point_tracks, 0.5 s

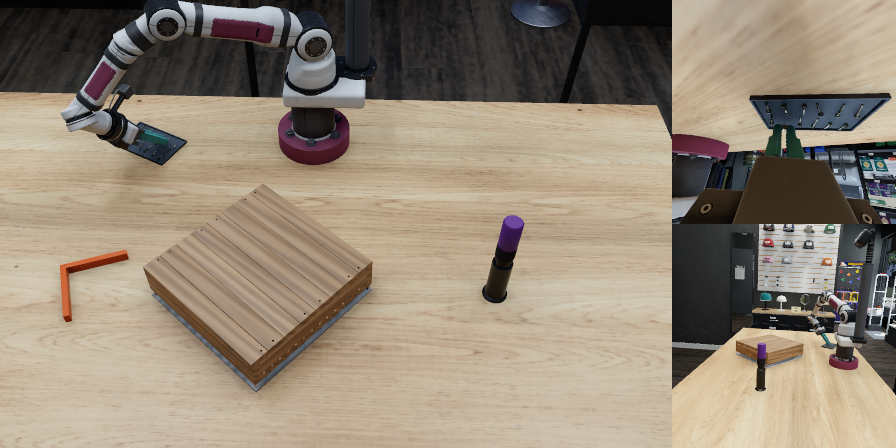R -415 -200 1603, 46 8 88, -76 -47 44, 6. Camera 1080, -1 -67 -74
0: (122.4, 128.1, 1.496)
1: (163.3, 140.8, 1.597)
2: (156.1, 136.2, 1.608)

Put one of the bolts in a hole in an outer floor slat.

0: (130.3, 122.4, 1.403)
1: (170.0, 142.4, 1.505)
2: (163.3, 140.5, 1.514)
